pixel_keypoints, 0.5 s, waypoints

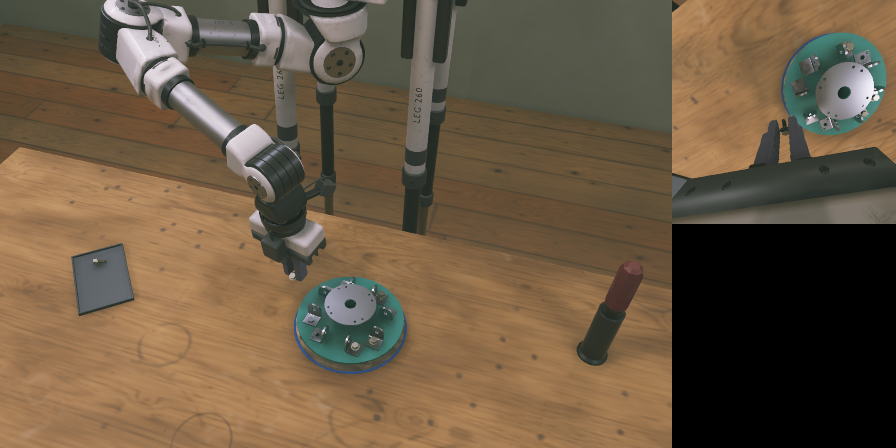R -67 75 1022, 8 65 75, 83 38 -41, 14. Base. Camera 869, -1 -71 -70

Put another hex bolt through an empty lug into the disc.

R536490505526577481537582489 B500500500
